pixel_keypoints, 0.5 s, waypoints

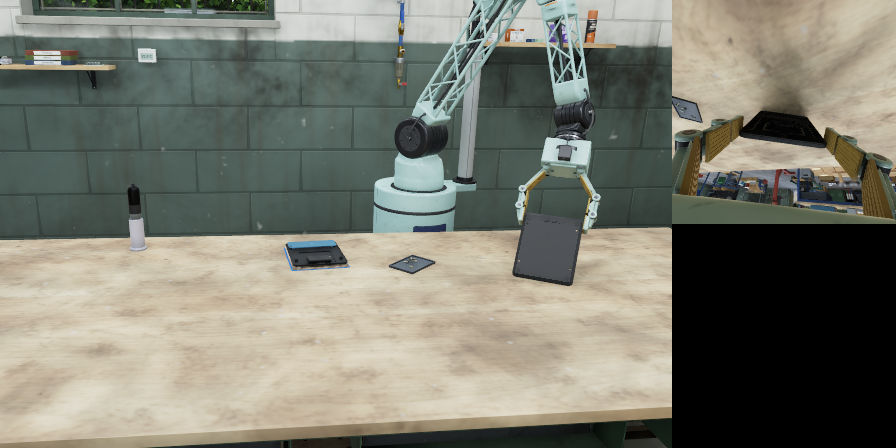R 577 0 1577, -30 90 -31, 89 15 -42, 149. Base. Camera 580, 2 -96 -29

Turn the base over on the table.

R720459516684516540744530544 B500500500
